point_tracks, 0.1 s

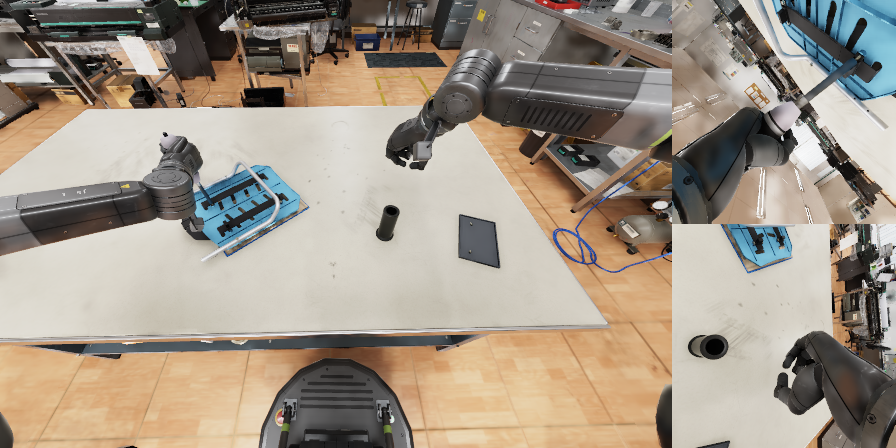R 175 -136 535, 38 44 82, -75 -37 55, 1, tips 18 36 106, 18 59 108, 7 44 74, -10 40 66, -21 39 59. L -417 -163 549, -88 -30 37, -47 62 -63, 0, tips 36 -63 103, 20 -36 70, 6 -34 70, -9 -31 65, -22 -29 64. Base. Camera 1268, 0 -60 -80
0: (401.1, 126.4, 0.437)
1: (412.2, 167.0, 0.529)
2: (404.2, 165.0, 0.540)
3: (0.018, 0.036, 0.106)
4: (0.018, 0.059, 0.108)
5: (0.007, 0.044, 0.074)
6: (-0.010, 0.040, 0.066)
7: (-0.021, 0.039, 0.059)
10: (197.2, 166.3, 0.505)
11: (161.1, 158.1, 0.543)
12: (168.9, 154.6, 0.555)
13: (0.036, -0.063, 0.103)
14: (0.020, -0.036, 0.070)
15: (0.006, -0.034, 0.070)
16: (-0.009, -0.031, 0.065)
17: (-0.022, -0.029, 0.064)
base: (0.000, 0.000, 0.000)

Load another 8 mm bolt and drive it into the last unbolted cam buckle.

0: (401.1, 126.4, 0.436)
1: (412.3, 167.0, 0.529)
2: (404.2, 165.0, 0.540)
4: (0.018, 0.059, 0.107)
10: (198.0, 166.2, 0.504)
11: (161.9, 158.1, 0.542)
12: (169.6, 154.6, 0.555)
13: (0.034, -0.065, 0.102)
14: (0.022, -0.046, 0.054)
15: (0.005, -0.046, 0.060)
16: (-0.010, -0.044, 0.053)
17: (-0.022, -0.040, 0.048)
